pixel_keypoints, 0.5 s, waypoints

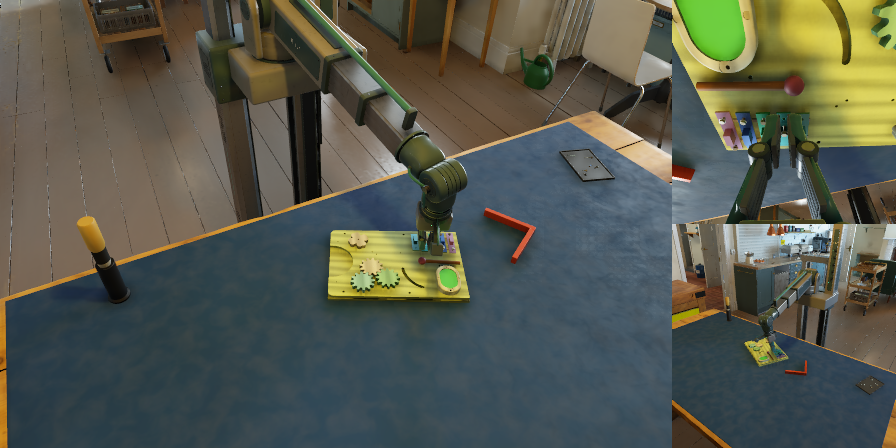R 211 44 1167, 1 56 83, -100 -2 2, 7. Base. Camera 872, 0 -74 -67

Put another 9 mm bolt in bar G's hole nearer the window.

R596485506596529506581529506
